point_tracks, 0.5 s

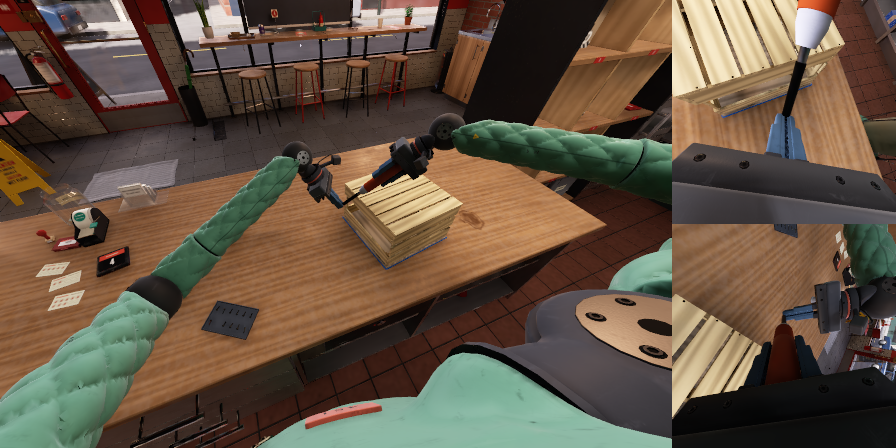R 134 -137 723, -70 45 55, -71 -52 -48, 31. L 10 -68 807, 58 59 56, -8 72 -69, 2. Base. Head -21 46. Camera 1523, 0 -69 -73
0: (414.9, 152.8, 0.657)
1: (384.7, 182.4, 0.735)
2: (374.2, 172.1, 0.710)
10: (315.6, 177.9, 0.741)
11: (337.8, 205.0, 0.800)
12: (338.3, 200.7, 0.815)
base: (0.000, 0.000, 0.000)
head: (-0.371, 0.802)

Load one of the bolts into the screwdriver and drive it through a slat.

0: (414.9, 152.7, 0.657)
1: (383.6, 181.3, 0.732)
2: (375.2, 173.0, 0.712)
10: (315.7, 178.0, 0.741)
11: (337.7, 206.6, 0.795)
12: (338.5, 199.4, 0.820)
